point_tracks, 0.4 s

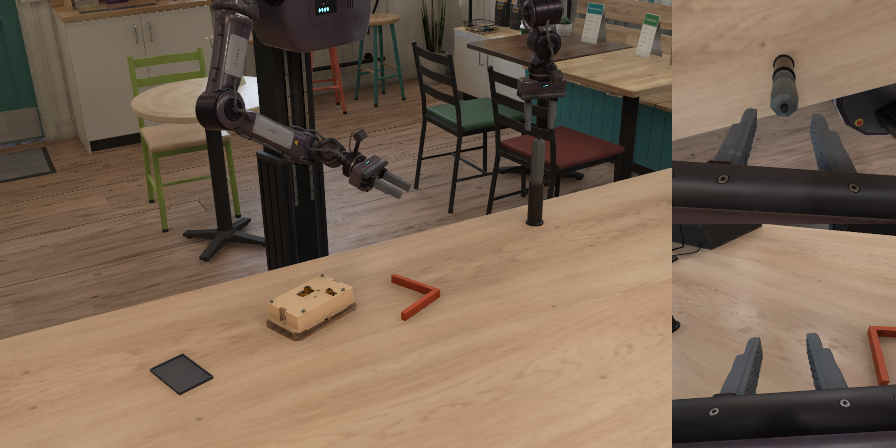R 161 -84 1955, 83 46 -31, -50 38 -78, 40. L 519 -254 2029, 5 91 41, -100 8 -4, 48. Base. Camera 1662, -5 -91 -41
0: (359.5, 167.3, 1.991)
1: (405.8, 184.7, 1.978)
2: (395.2, 193.2, 1.931)
10: (540.9, 77.1, 1.980)
11: (525.3, 124.5, 2.027)
12: (551.6, 122.6, 2.030)
base: (0.000, 0.000, 0.000)

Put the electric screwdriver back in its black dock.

done
